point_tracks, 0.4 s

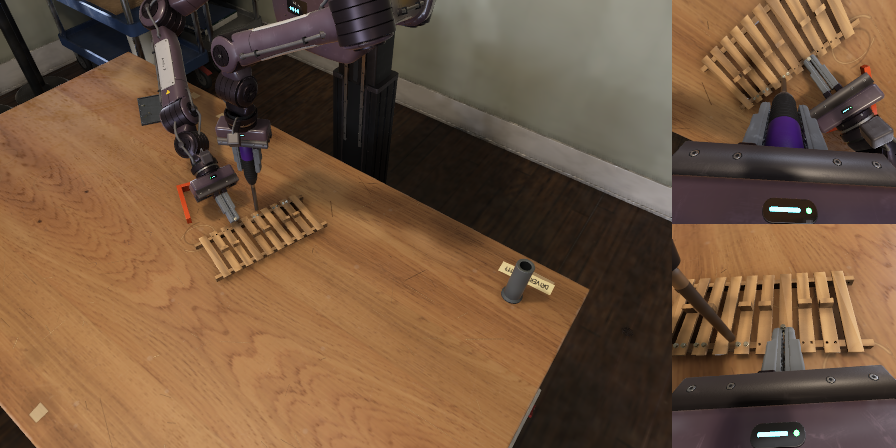R -257 -18 1247, 50 87 0, -79 45 -41, 2. L -201 -136 1158, -1 66 75, -99 -10 8, 31. Base. Camera 964, 1 -66 -75
0: (208.3, 174.1, 1.247)
1: (235.8, 213.9, 1.252)
2: (228.2, 217.7, 1.243)
10: (241.6, 122.2, 1.068)
11: (237.6, 163.4, 1.160)
12: (259.2, 165.4, 1.156)
base: (0.000, 0.000, 0.000)

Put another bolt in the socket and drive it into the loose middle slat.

0: (218.2, 154.3, 1.287)
1: (240.1, 194.3, 1.273)
2: (232.7, 196.8, 1.266)
10: (239.3, 111.1, 1.058)
11: (242.3, 153.7, 1.150)
12: (250.5, 155.2, 1.146)
